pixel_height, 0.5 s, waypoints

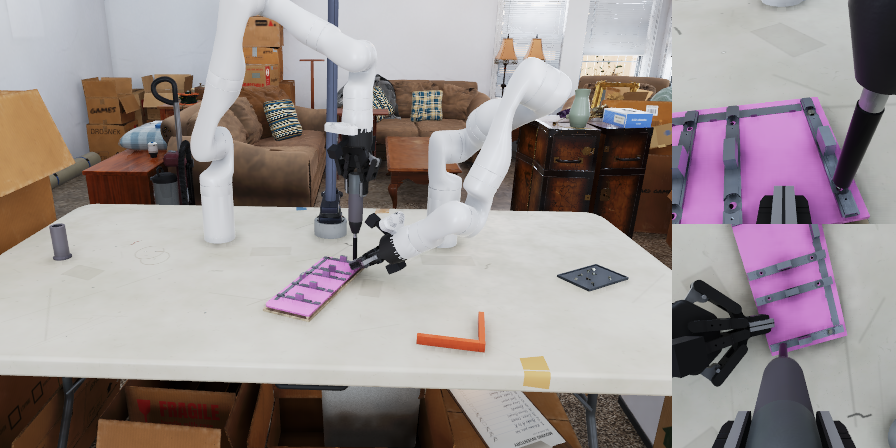R 51 359 1316, 0 100 1, -75 -1 66, 38. L 57 547 1267, -69 54 48, 57 0 82, 0. Camera 585, 0 33 94, 100 0 0

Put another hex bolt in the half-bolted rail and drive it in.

R355186222500500500490 L357263034500500499500
